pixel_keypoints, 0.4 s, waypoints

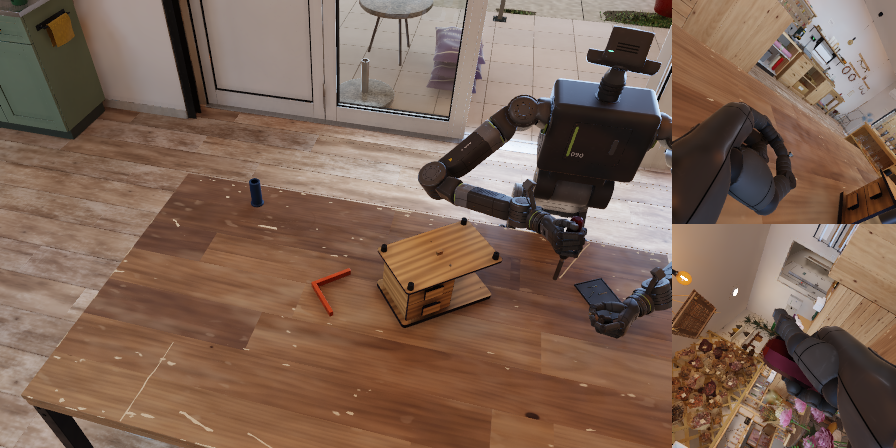R 637 25 1338, 87 7 -48, -44 55 -71, 0, tips 65 97 78, 21 35 82, 6 29 70, -11 28 66, -27 40 73. L 658 243 1432, -97 -3 23, 19 -67 72, 0, tips 18 -41 105, 19 -54 106, 7 -45 62, -10 -43 56, -22 -42 51. Base. Camera 2065, -1 -73 -69

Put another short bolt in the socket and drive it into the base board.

R712513496764512501764518501t500498503i500499495m500501494r500501495l500500498 L776644512730620501731629501t501490493i502510493m500501501r499500500l500500500 B500500500
